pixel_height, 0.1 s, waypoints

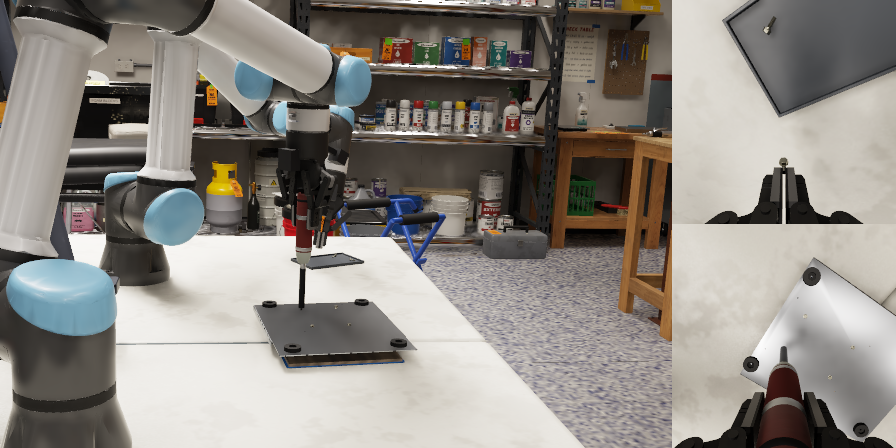R -45 281 1493, 0 100 0, 72 0 -69, 32. L -20 404 1874, -11 96 -27, 99 14 9, 2. Camera 485, 1 19 98, 100 -4 0

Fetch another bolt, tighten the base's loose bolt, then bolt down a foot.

R304215201501499499490 L319241081485454527498
